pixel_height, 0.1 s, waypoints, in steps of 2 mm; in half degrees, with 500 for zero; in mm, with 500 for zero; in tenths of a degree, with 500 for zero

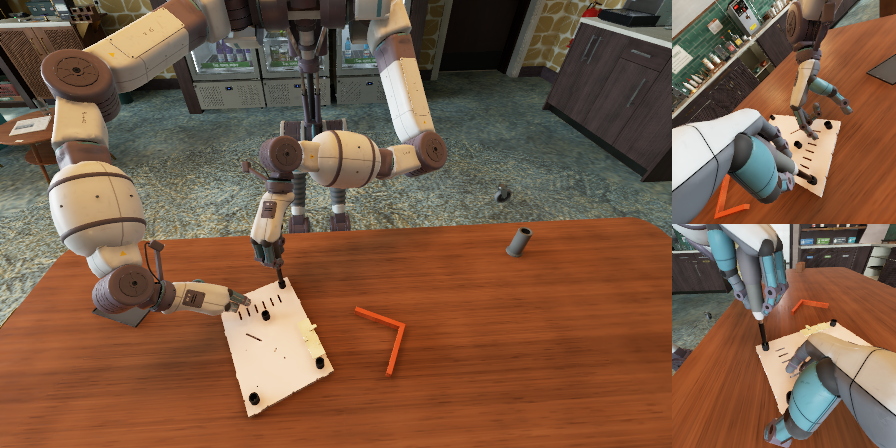R -299 679 449, 1 85 52, 97 12 -22, 60, tips 21 3 153, 22 113 155, 9 54 93. L -161 580 511, 8 100 4, 22 -5 97, 18, tips 21 -38 152, 34 -80 154, 9 -74 155. Base. Camera 1487, -1 68 73, 100 2 0

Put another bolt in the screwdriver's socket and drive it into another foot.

R226296404500500500501t500500500i500501500m500500499 L276254453500501499484t505468487i496523491m499506498 B500500500
